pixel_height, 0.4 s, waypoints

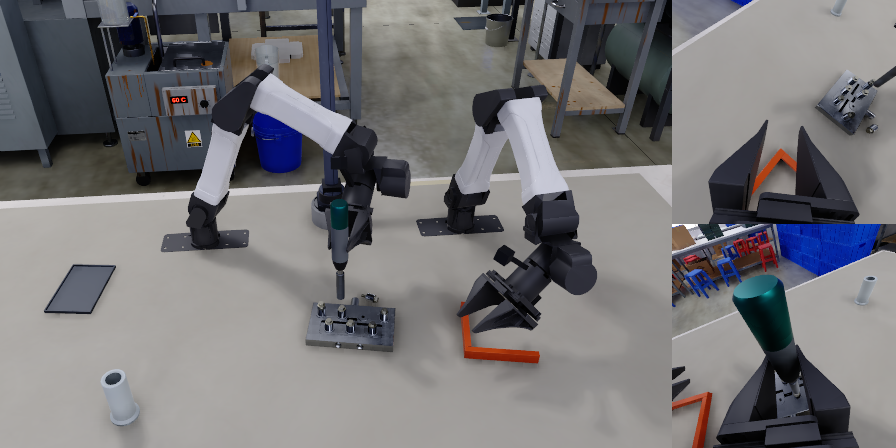R -3 651 853, -23 41 -88, -97 0 26, 30. L 220 737 751, -69 64 -35, -44 1 90, 40. Camera 847, -1 58 81, 100 1 0

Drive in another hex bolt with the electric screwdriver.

R321242195500504501490 L469318110500500500500
